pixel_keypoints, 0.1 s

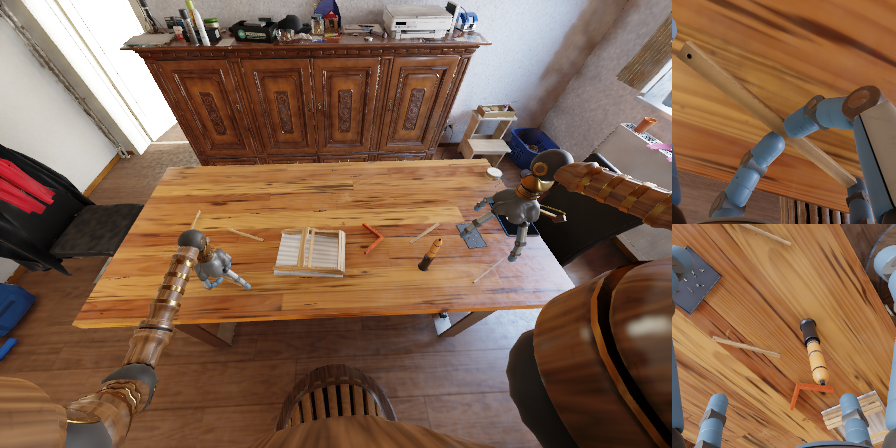R 554 23 831, 0 62 79, -99 12 -9, 195, tips 0 -110 179, 109 0 179, 0 109 179, -109 0 179. L -485 230 1018, -1 61 79, 34 -74 58, 8, tips 0 14 162, 121 0 174, 0 -13 162, -122 0 174. Base. Camera 987, 0 -61 -79

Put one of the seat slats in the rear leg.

R676474500684503500627514500 L379549476391568474389572482t500498499i500500500m500503497r501500500 B500500500
